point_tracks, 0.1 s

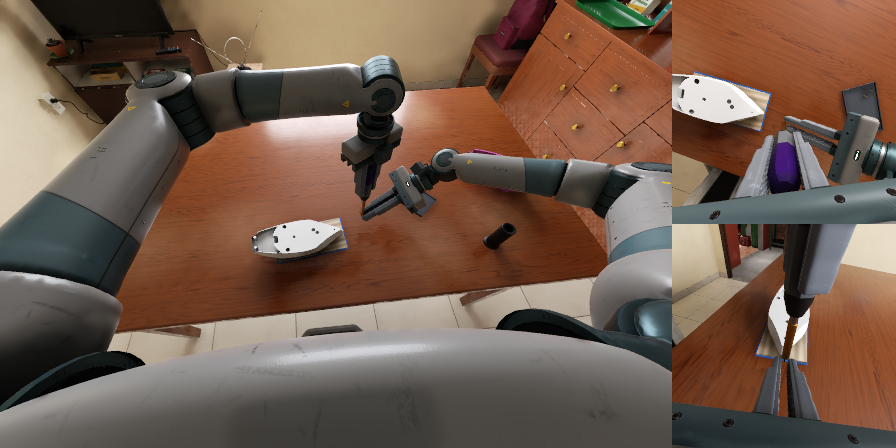R 91 -29 734, -79 49 38, -28 -83 49, 10. L 76 -94 619, 1 51 86, 79 -53 31, 29. Base. Camera 697, 0 -50 -86
0: (399.6, 192.4, 0.688)
1: (366.3, 217.5, 0.726)
2: (363.0, 209.5, 0.741)
10: (369.8, 150.8, 0.515)
11: (371.5, 182.1, 0.626)
12: (357.1, 191.3, 0.611)
base: (0.000, 0.000, 0.000)

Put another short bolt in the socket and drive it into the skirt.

0: (402.3, 191.5, 0.688)
1: (369.2, 217.2, 0.726)
2: (365.3, 208.0, 0.743)
10: (370.3, 147.5, 0.508)
11: (367.7, 182.4, 0.614)
12: (361.7, 186.2, 0.608)
